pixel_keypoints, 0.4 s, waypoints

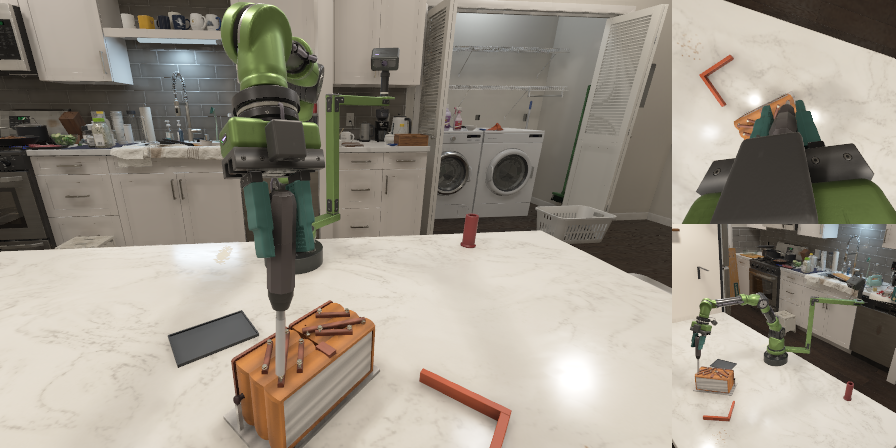R -53 20 338, 13 99 -3, -84 10 -53, 33. Camera 417, 0 -94 -33

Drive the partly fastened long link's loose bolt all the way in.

R428369497464534492426543509
